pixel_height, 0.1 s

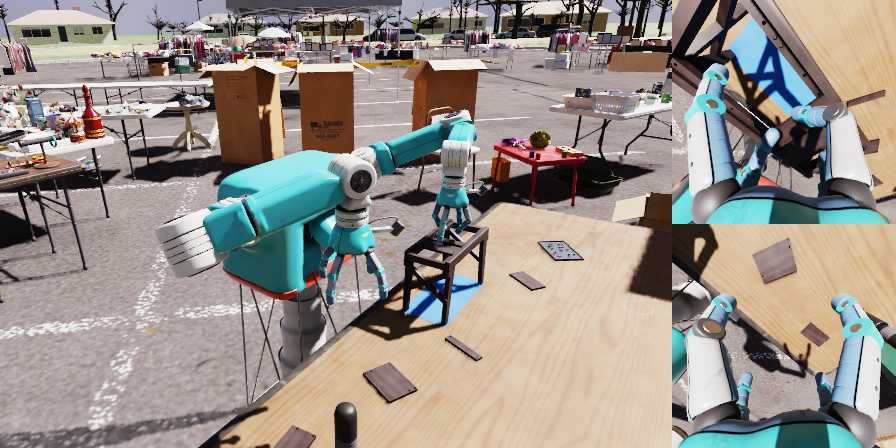R 20 444 786, -1 100 1, -58 0 -81, 124, tips 0 -69 123, 69 0 123, 0 69 123, -69 0 123. L 305 510 1188, 1 100 0, 84 0 -55, 23, tips 0 20 120, 76 0 121, 0 -16 119, -75 0 122. Base. Camera 722, -1 38 93, 100 2 0

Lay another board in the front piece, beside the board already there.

R351282278500500500499t500500500i500500500m500500500r500500500 L449231205499507501491t500495500i500500500m500506499r500500500 B500500500
